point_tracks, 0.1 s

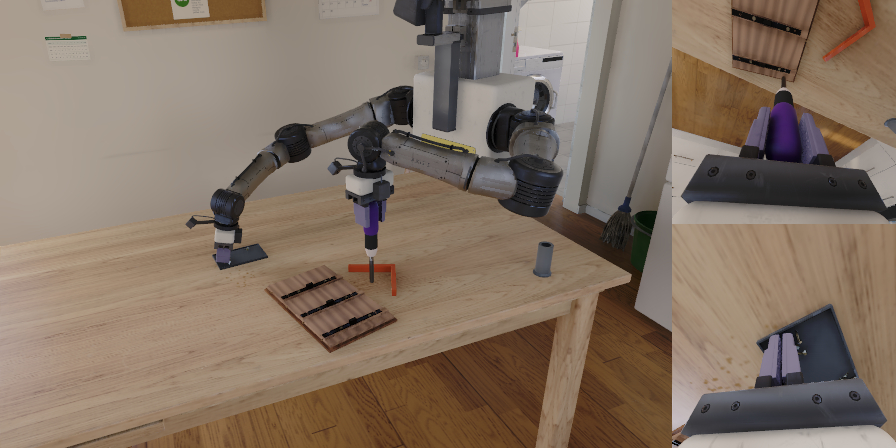R -333 98 1543, -16 90 40, -13 -43 90, 3. L 76 -15 1154, 4 90 44, 79 -29 53, 34. Base. Camera 763, -4 -90 -43
0: (225.3, 219.6, 1.494)
1: (222.0, 258.1, 1.532)
2: (222.5, 254.4, 1.553)
10: (368.7, 164.6, 1.102)
11: (378.4, 212.6, 1.169)
12: (359.8, 219.6, 1.140)
base: (0.000, 0.000, 0.000)

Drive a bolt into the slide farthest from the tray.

0: (225.3, 219.6, 1.493)
1: (221.8, 258.9, 1.527)
2: (222.5, 253.8, 1.555)
10: (368.5, 164.0, 1.101)
11: (372.7, 214.1, 1.159)
12: (365.4, 216.9, 1.148)
